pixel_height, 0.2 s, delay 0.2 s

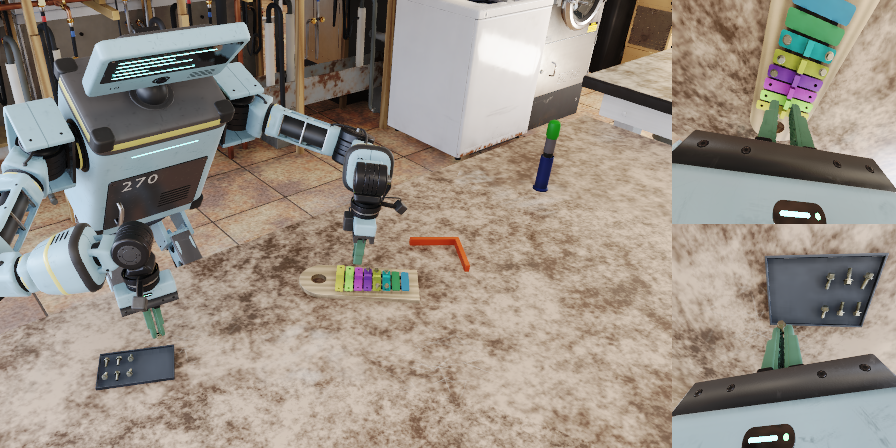R -341 859 966, 9 100 0, -90 8 -43, 4. L 73 837 1213, -9 100 1, 3 1 -100, 16. Base. Camera 915, 1 53 85, 100 -3 0

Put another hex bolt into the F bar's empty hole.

R181316071494472484496 L341256098501487513500 B500500500
